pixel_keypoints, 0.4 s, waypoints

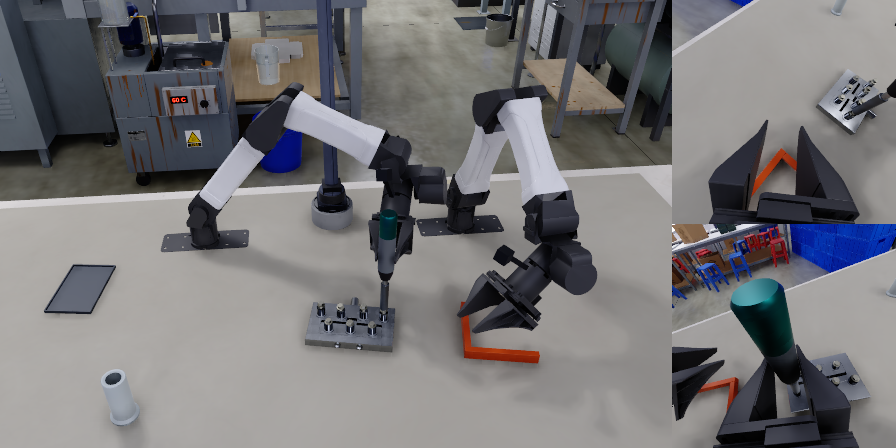R 89 57 1074, -17 86 -49, -98 -11 16, 31. L 230 163 1038, -68 73 9, -44 -50 74, 40. Camera 847, -1 -81 -58

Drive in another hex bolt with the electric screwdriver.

R557464502560550503538546501 L682566500622626500643658500
